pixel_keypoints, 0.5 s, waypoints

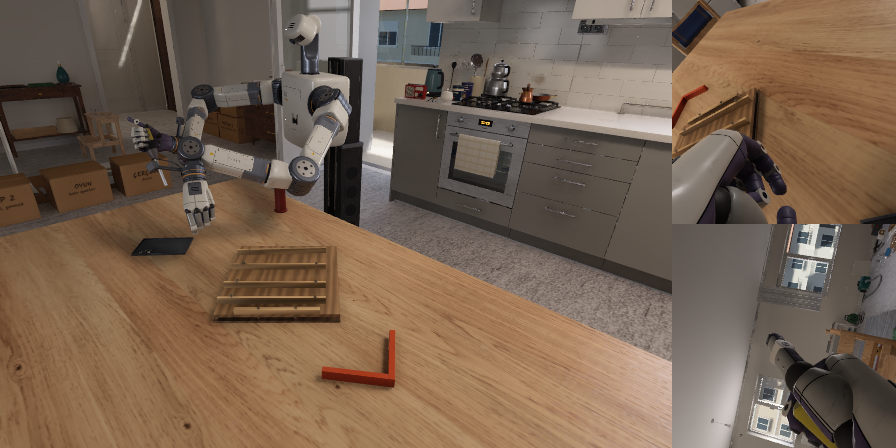R -657 -319 1308, 9 -10 -99, -99 9 -10, 0, tips 67 94 80, 21 42 82, 5 40 80, -11 39 78, -29 45 76. L -385 22 1075, -2 90 43, -35 -41 84, 3, tips 18 -34 106, 18 -60 108, 7 -44 74, -10 -40 66, -21 -39 59. Base. Camera 564, 1 -90 -43

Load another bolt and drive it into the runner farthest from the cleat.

R317374505307357505300357505t498501501i500499496m500500494r499500494l500500498 L353447504359504506360511500t500501500i500500500m500500500r500499500l500500499 B512452442
